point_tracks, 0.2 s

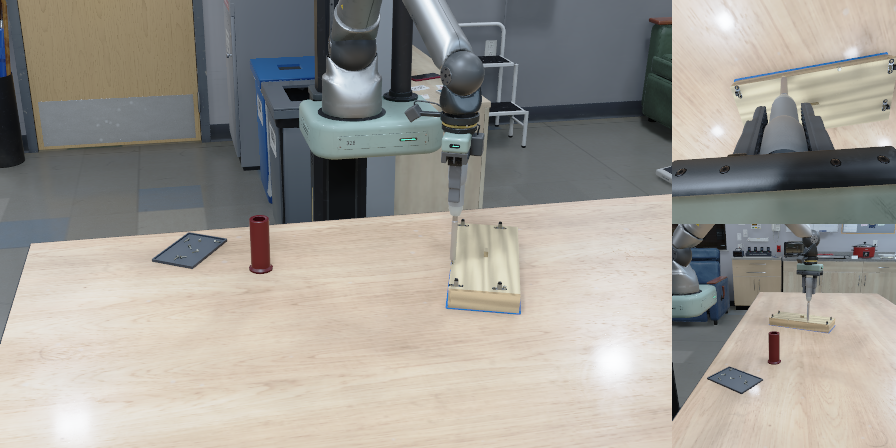R 223 -61 1619, 0 92 40, 26 -38 89, 35. Base. Camera 771, 0 -92 -39
0: (458.2, 128.7, 1.571)
1: (452.8, 195.8, 1.594)
2: (456.7, 185.4, 1.643)
base: (0.000, 0.000, 0.000)

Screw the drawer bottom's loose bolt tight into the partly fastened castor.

0: (457.9, 129.2, 1.570)
1: (452.9, 195.4, 1.598)
2: (456.1, 186.9, 1.638)
